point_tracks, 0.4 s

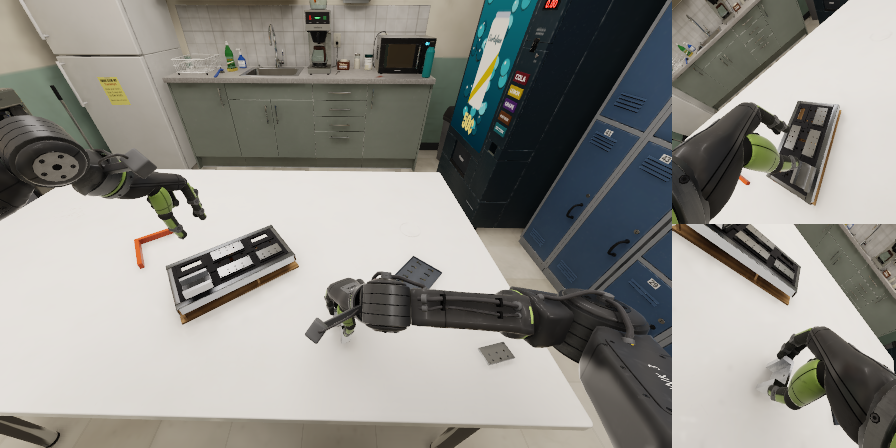R 11 207 556, -1 77 64, -43 -59 69, 43, tips 16 18 124, 24 73 125, 7 79 125, -10 43 56, -22 41 51. L -290 -1 497, 11 77 63, -17 64 -75, 44, tips 16 -24 127, 22 -81 129, 6 -86 125, -10 -40 63, -21 -39 56. Base. Head 1 39. Camera 586, 0 -77 -64
0: (341.6, 284.3, 0.479)
1: (346.5, 330.7, 0.534)
2: (333.7, 306.2, 0.577)
3: (0.016, 0.018, 0.124)
4: (0.024, 0.073, 0.125)
5: (0.007, 0.079, 0.125)
6: (-0.010, 0.043, 0.056)
7: (-0.022, 0.041, 0.051)
10: (151.7, 166.7, 0.422)
11: (175.8, 233.5, 0.473)
12: (195.8, 212.4, 0.522)
13: (0.016, -0.024, 0.127)
14: (0.022, -0.081, 0.129)
15: (0.006, -0.086, 0.125)
16: (-0.010, -0.040, 0.063)
17: (-0.021, -0.039, 0.056)
base: (0.000, 0.000, 0.000)
head: (0.021, 0.688)

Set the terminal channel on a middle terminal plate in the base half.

0: (364.4, 245.6, 0.466)
1: (348.5, 294.3, 0.523)
2: (341.7, 275.1, 0.557)
3: (0.017, 0.052, 0.114)
4: (0.022, 0.058, 0.122)
5: (0.006, 0.057, 0.119)
7: (-0.021, 0.041, 0.051)
10: (191.5, 166.6, 0.433)
11: (223.7, 232.7, 0.474)
12: (240.5, 206.4, 0.534)
13: (0.015, -0.005, 0.124)
14: (0.024, -0.089, 0.125)
15: (0.006, -0.089, 0.125)
16: (-0.010, -0.041, 0.066)
17: (-0.021, -0.039, 0.058)
